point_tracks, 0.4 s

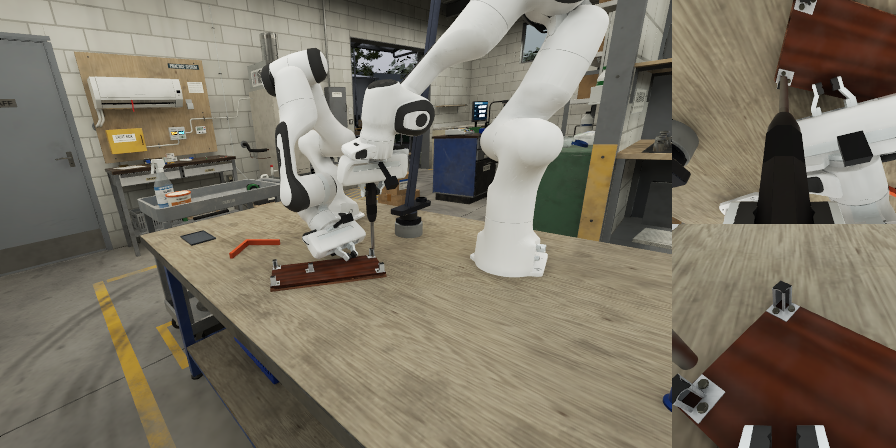R 42 92 951, 59 68 -44, -74 25 -62, 14. L 99 -92 897, -4 85 53, -92 17 -35, 28. Camera 1168, -7 -95 -30
0: (325.9, 226.5, 1.004)
1: (353.2, 252.2, 0.962)
2: (345.1, 255.7, 0.941)
10: (374.8, 148.8, 0.833)
11: (362.6, 191.4, 0.888)
12: (377.8, 189.0, 0.905)

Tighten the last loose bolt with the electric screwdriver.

0: (326.1, 227.4, 1.005)
1: (353.3, 253.2, 0.964)
2: (345.2, 256.7, 0.943)
10: (375.7, 153.9, 0.836)
11: (367.5, 195.0, 0.897)
12: (373.8, 194.0, 0.904)
